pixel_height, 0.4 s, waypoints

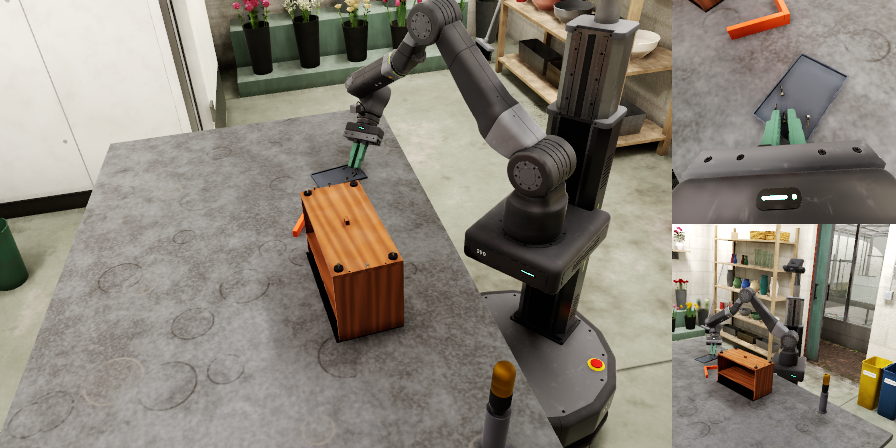R -11 840 1455, -35 71 -61, -87 0 50, 10. Base. Camera 867, -5 59 81, 100 8 0

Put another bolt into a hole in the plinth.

R354166018 B500500500
